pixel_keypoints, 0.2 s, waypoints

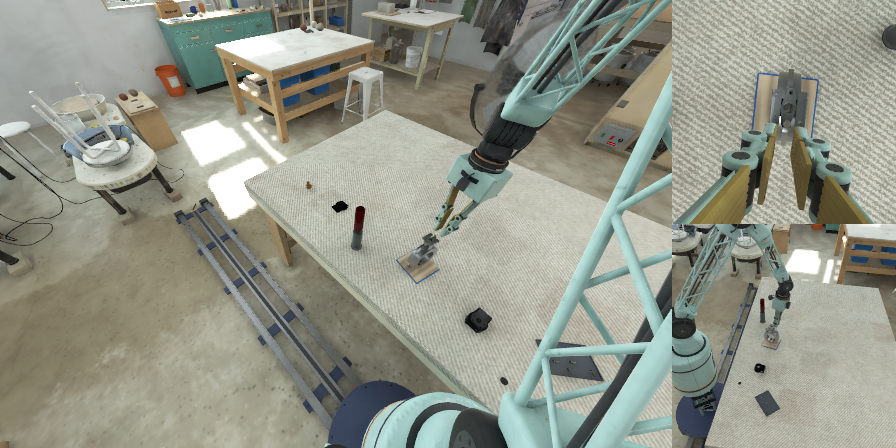R 356 10 777, -12 69 72, -48 -67 56, 17. Base. Head 12 50. Camera 820, 0 -64 -77

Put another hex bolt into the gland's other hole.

R624461500610508499602497499 B500500500 E498501
